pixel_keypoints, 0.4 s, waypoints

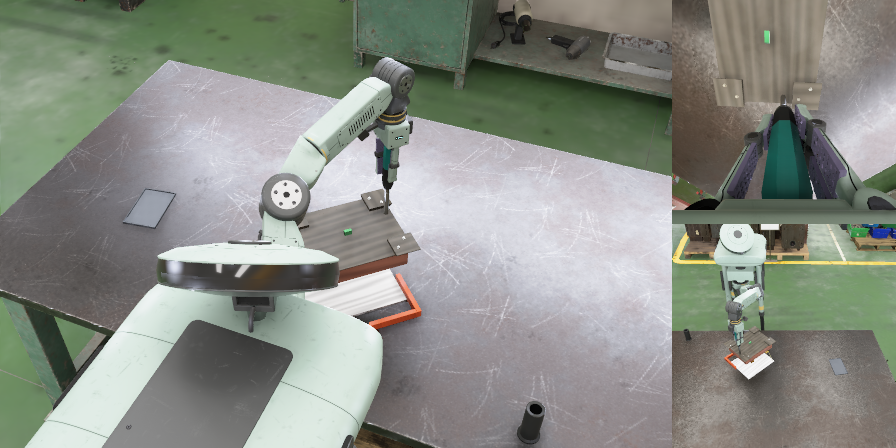R 122 -124 1772, 1 73 68, -38 -62 68, 26. Base. Camera 1448, -1 -73 -69

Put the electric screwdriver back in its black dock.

R553355501554422506549415496
